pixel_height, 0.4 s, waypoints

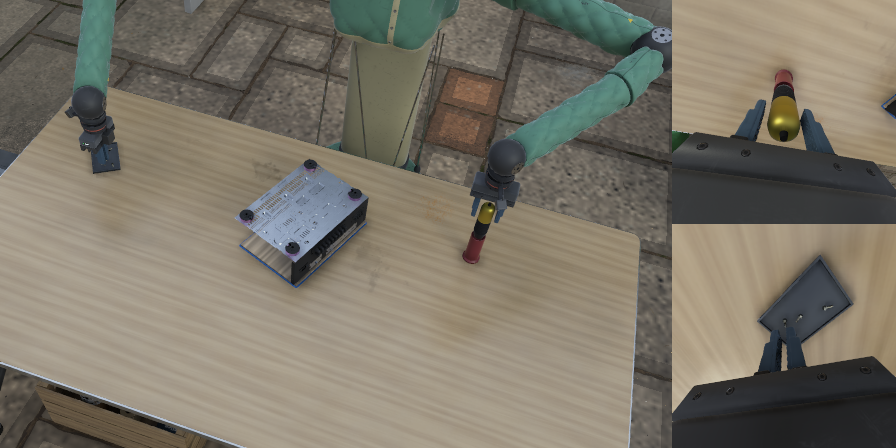R -565 1515 1468, 0 100 0, 27 0 96, 9. L 487 1373 1197, 0 100 1, -95 0 31, 50. Base. Camera 1554, 6 77 64, 100 -7 0

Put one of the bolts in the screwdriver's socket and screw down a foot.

R102157040500500500501 L484217164499501500500 B500500500
